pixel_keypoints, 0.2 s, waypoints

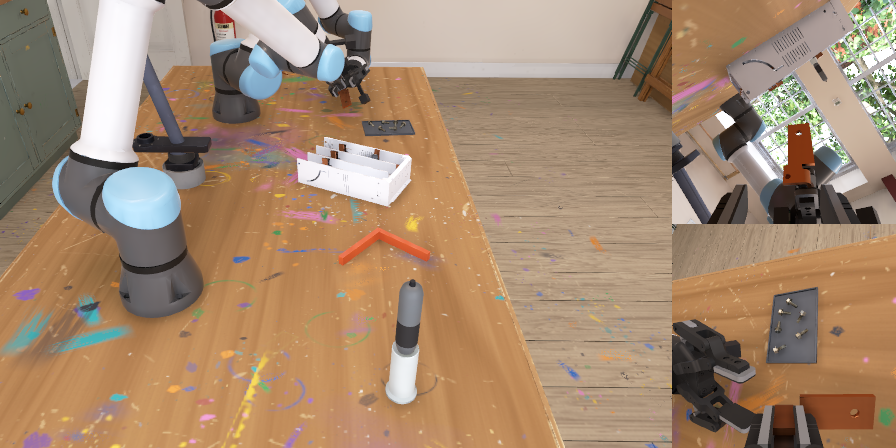R 6 -387 1446, 43 41 80, 15 85 -51, 12. L 24 -393 1541, -19 53 -83, 81 -39 -44, 50. Camera 1437, 0 -83 -56

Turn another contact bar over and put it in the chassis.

R487243483505290482506296485 L509262515509276520496297523
